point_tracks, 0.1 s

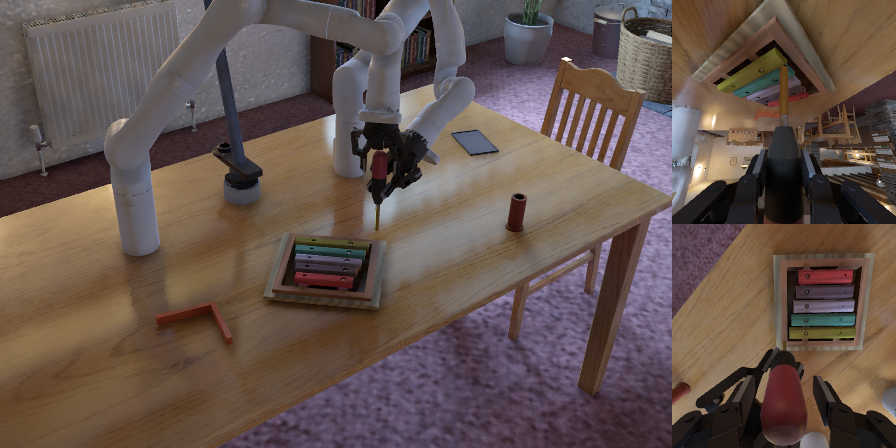R 100 -136 1797, -1 84 54, -99 -9 11, 62. L 106 -89 1835, -60 76 -26, 73 38 -57, 35. Camera 1126, 2 -83 -55
0: (381.2, 115.9, 1.732)
1: (396.6, 165.2, 1.792)
2: (361.1, 162.3, 1.801)
10: (409.4, 147.3, 1.866)
11: (389.2, 189.2, 1.820)
12: (371.3, 180.9, 1.851)

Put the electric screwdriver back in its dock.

0: (381.2, 113.8, 1.729)
1: (396.8, 163.2, 1.789)
2: (361.1, 160.4, 1.798)
10: (409.5, 147.0, 1.866)
11: (387.7, 188.1, 1.822)
12: (372.9, 181.4, 1.848)
